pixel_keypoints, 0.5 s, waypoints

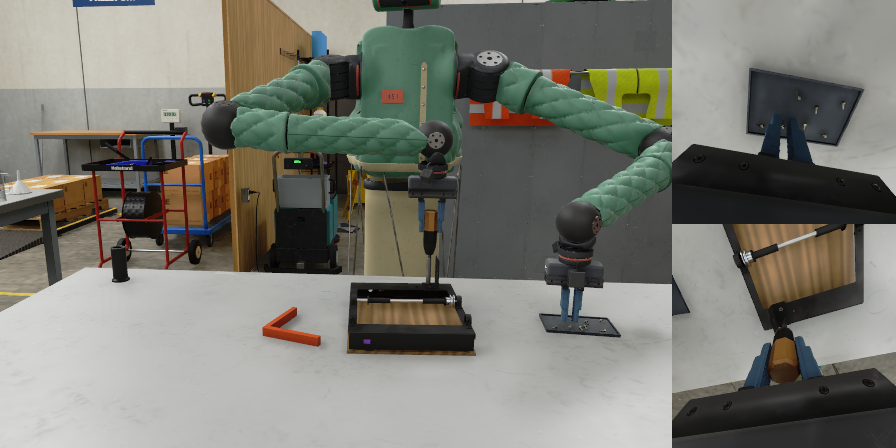R 227 7 1304, 0 98 22, -99 -3 10, 31. L 510 199 1184, 1 98 21, 97 4 -24, 10. Camera 475, 0 -98 -21

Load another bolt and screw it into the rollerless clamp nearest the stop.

R595422498601497498584496497 L736556499
